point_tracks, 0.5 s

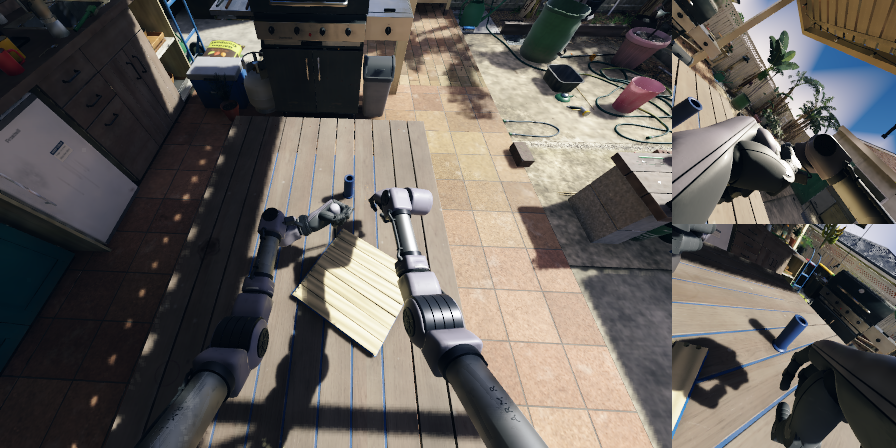R 156 -39 875, -1 50 87, -46 -77 44, 5, tips 15 32 108, 22 61 109, 5 44 74, -11 40 66, -27 38 59. L 53 -15 696, 92 28 -29, -38 84 -39, 0, tips 35 -63 103, 21 -37 69, 5 -36 68, -11 -32 63, -26 -33 57. Base. Head 0 60. Camera 1568, 0 -50 -87
0: (384.0, 192.3, 0.771)
1: (379.7, 215.0, 0.870)
2: (376.0, 209.8, 0.881)
3: (0.015, 0.032, 0.108)
4: (0.022, 0.061, 0.109)
5: (0.005, 0.044, 0.074)
6: (-0.011, 0.040, 0.066)
7: (-0.027, 0.038, 0.059)
10: (316.4, 206.8, 0.731)
11: (352.1, 220.5, 0.692)
12: (354.5, 214.8, 0.700)
13: (0.035, -0.063, 0.103)
14: (0.021, -0.037, 0.069)
15: (0.005, -0.036, 0.068)
16: (-0.011, -0.032, 0.063)
17: (-0.026, -0.033, 0.057)
base: (0.000, 0.000, 0.000)
head: (-0.002, 1.048)

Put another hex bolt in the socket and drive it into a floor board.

0: (384.0, 192.2, 0.771)
1: (379.8, 214.9, 0.870)
2: (376.0, 209.7, 0.881)
5: (0.005, 0.043, 0.074)
10: (317.0, 206.7, 0.730)
11: (352.8, 220.5, 0.692)
12: (355.2, 214.8, 0.700)
13: (0.034, -0.065, 0.102)
14: (0.018, -0.045, 0.056)
15: (0.010, -0.043, 0.058)
16: (-0.008, -0.044, 0.055)
17: (-0.025, -0.042, 0.049)
